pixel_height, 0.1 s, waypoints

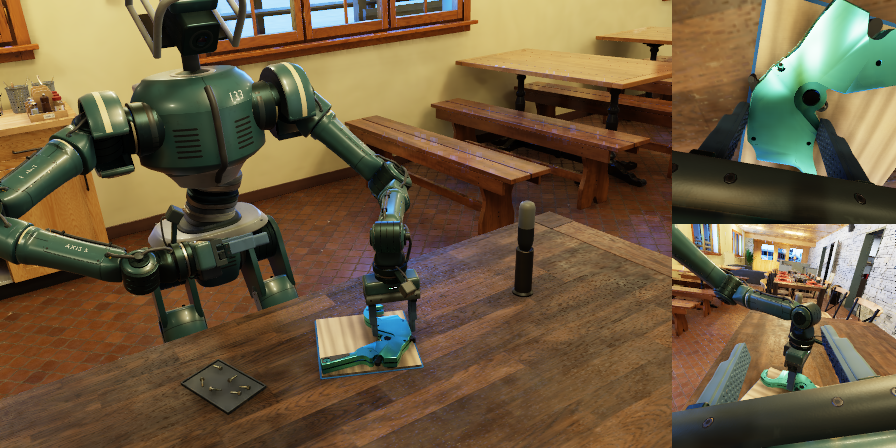R -185 453 1009, 87 0 49, 46 -34 -82, 73. L 68 707 1077, 1 100 -1, -100 1 -10, 68. Base. Camera 740, -3 39 92, 100 7 0

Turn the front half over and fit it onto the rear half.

R254239287499499500500 L392327032500500500490 B500500500
